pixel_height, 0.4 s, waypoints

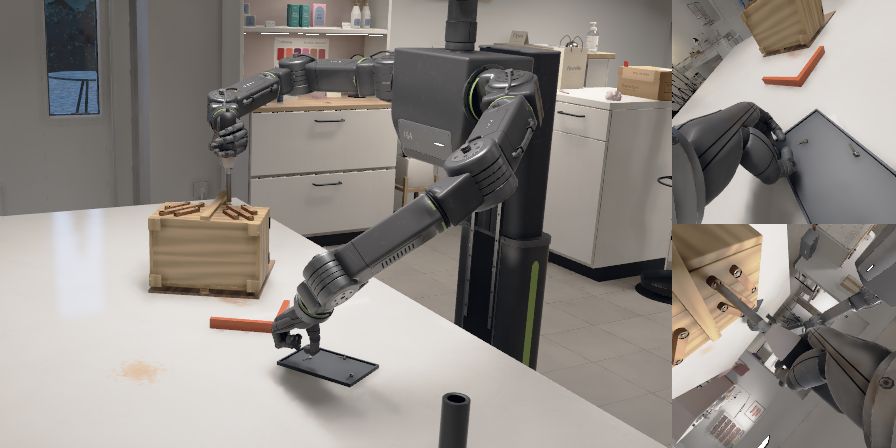R -233 330 1786, -40 20 -89, 91 17 -38, 0, tips 13 39 102, 17 47 104, 5 28 97, -11 39 103, -24 40 91. L -34 597 1375, 14 97 18, 78 0 -63, 3, tips 14 -28 90, 15 -51 92, 5 -36 62, -8 -33 55, -18 -33 49. Base. Camera 622, 1 26 97, 100 -4 0

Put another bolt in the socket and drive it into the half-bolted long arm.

R217150292500500500500t497512495i500491497m500499499l500499500 L303352021500499500499t500500500i500500500m500500500r500500500l500500500 B500500500
